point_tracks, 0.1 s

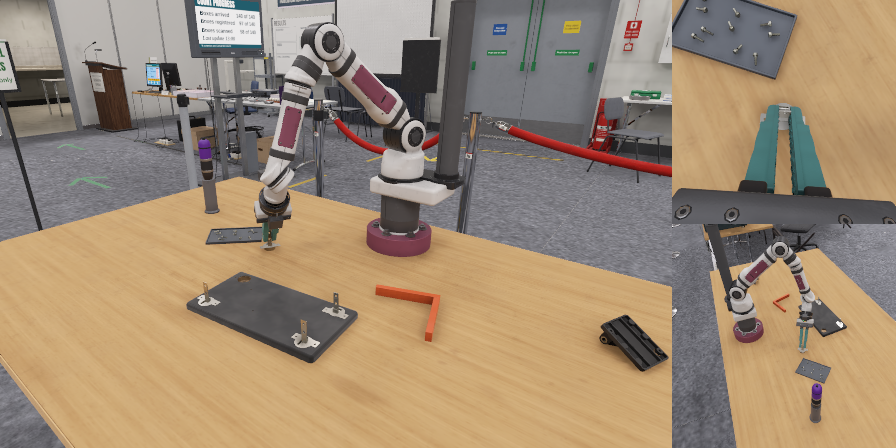R -171 32 1076, -20 54 82, 94 -13 31, 10. Camera 1232, 0 -93 -38
0: (271.9, 208.7, 0.978)
1: (262.7, 236.1, 1.071)
2: (274.3, 234.5, 1.081)

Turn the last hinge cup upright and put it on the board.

0: (271.8, 206.4, 0.976)
1: (263.1, 233.9, 1.070)
2: (273.6, 232.4, 1.078)
